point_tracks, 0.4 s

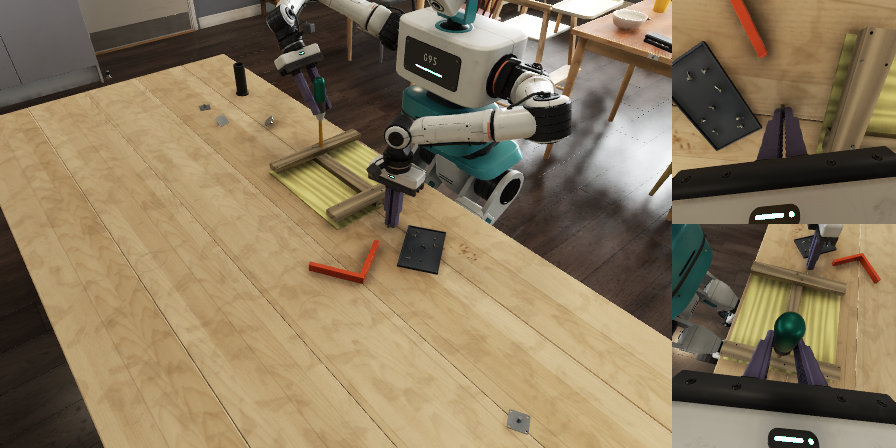R -42 -327 1399, 42 89 17, -73 45 -52, 32. L 143 -8 1275, 0 76 65, -80 -39 45, 5. Base. Camera 839, -1 -76 -65
0: (301.5, 66.4, 1.378)
1: (326.9, 103.7, 1.412)
2: (313.2, 109.8, 1.385)
10: (394.6, 181.6, 1.197)
11: (386.6, 217.8, 1.281)
12: (395.1, 221.6, 1.269)
base: (0.000, 0.000, 0.000)

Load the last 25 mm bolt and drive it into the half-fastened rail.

0: (301.7, 67.9, 1.381)
1: (322.9, 107.0, 1.408)
2: (317.5, 109.3, 1.397)
10: (393.2, 182.7, 1.193)
11: (385.0, 218.7, 1.278)
12: (394.2, 222.9, 1.265)
